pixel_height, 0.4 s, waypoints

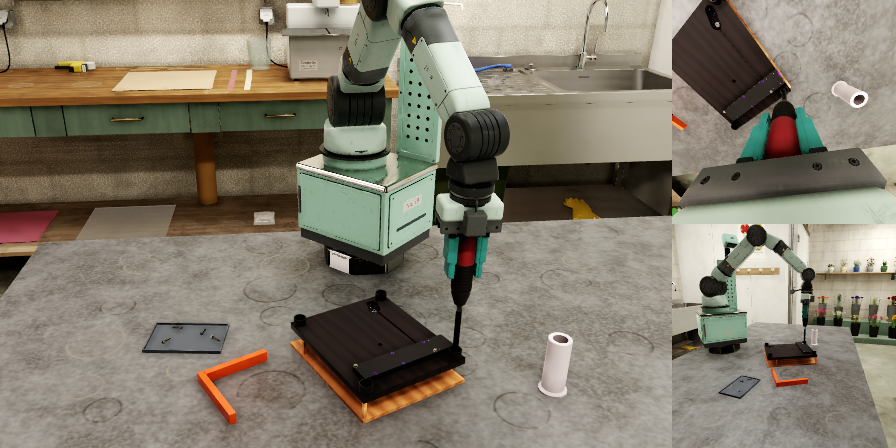R 206 489 934, -1 100 2, 100 0 8, 34. Camera 712, 0 40 92, 100 0 0

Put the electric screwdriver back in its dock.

R462264228500500500466
